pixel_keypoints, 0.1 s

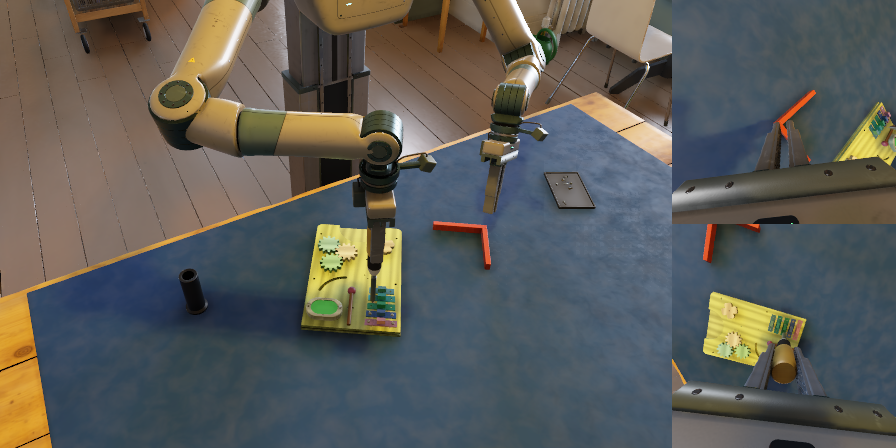R 77 48 1067, 2 72 69, 4 69 -72, 34. L 375 -40 1337, -9 94 33, -56 22 -80, 12. Base. Camera 1736, 0 -72 -69

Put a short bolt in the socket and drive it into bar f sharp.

R540466502538529490539541513 L686395507676467516675460517 B500500500
